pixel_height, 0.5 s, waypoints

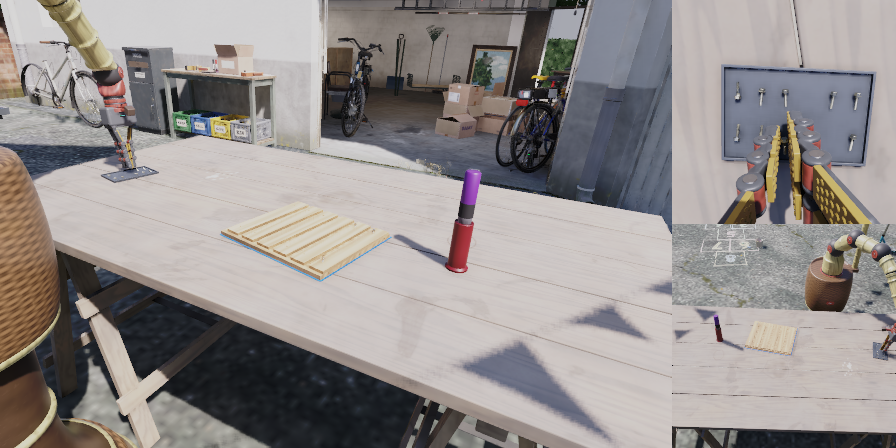R -672 398 1331, 11 99 -8, -56 0 -83, 7. Base. Camera 437, 2 41 91, 100 -4 0

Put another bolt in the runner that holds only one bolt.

R123160037474506464501 B500500500
